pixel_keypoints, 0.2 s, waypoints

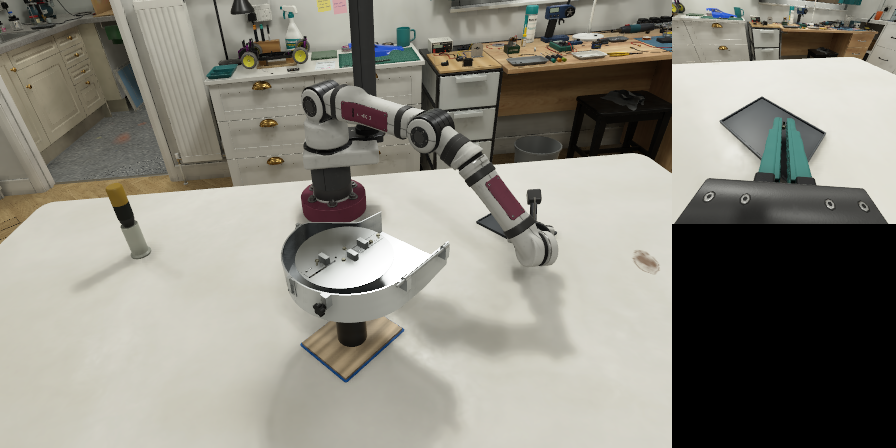R 427 -2 986, 33 -19 93, 94 13 -31, 6. Camera 613, -9 -83 -56

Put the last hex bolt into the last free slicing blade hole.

R683507463674494468683497470
